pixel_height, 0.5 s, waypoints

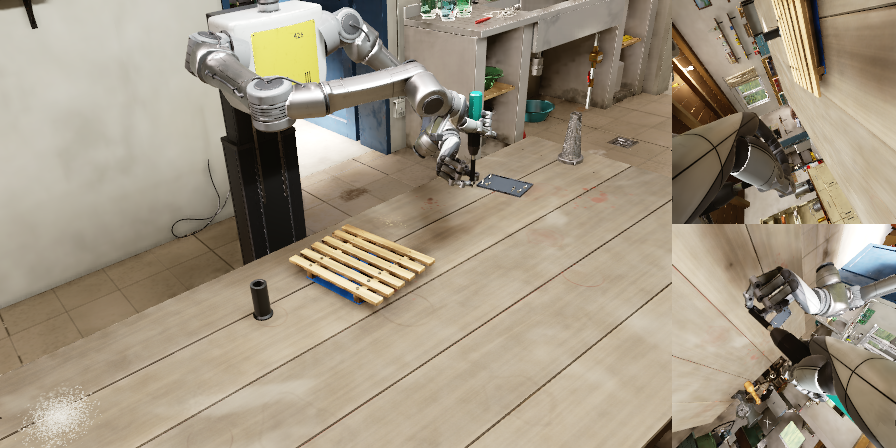R 357 550 1354, 96 27 -11, -4 49 87, 0, tips 25 83 120, 25 78 92, 6 49 78, -12 46 77. L 300 698 1376, 61 28 -74, 76 4 65, 0, tips 19 -43 122, 20 -57 123, 7 -48 68, -11 -47 60. Base. Camera 876, -4 50 87, 100 7 0

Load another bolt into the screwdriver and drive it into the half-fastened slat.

R500129326500499501500t503513489i500497498m500500495r500501496 L471182176500500500502t499507501i499492501m500501505r500502505 B500500500
